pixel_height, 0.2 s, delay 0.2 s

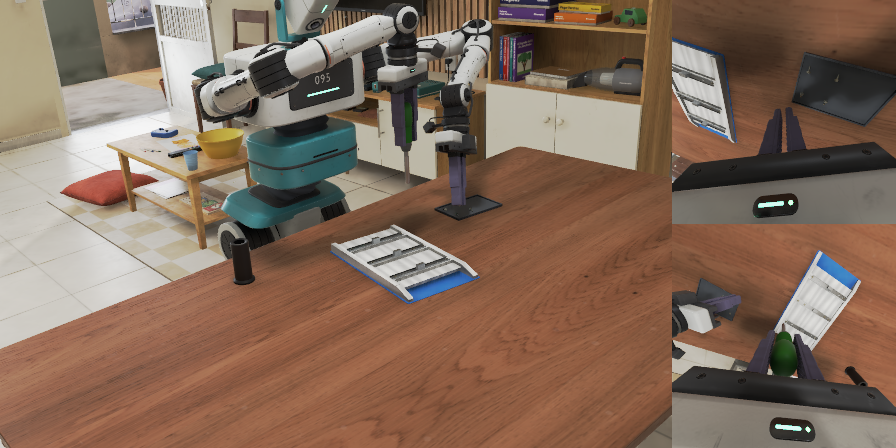R 122 466 1579, 1 100 0, -62 0 -79, 35. L 255 667 1688, -4 91 -42, 59 36 72, 8. Base. Camera 722, -3 39 92, 100 7 0

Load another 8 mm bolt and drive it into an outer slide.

R405136257500500500465 L471193055516538468505 B500500500
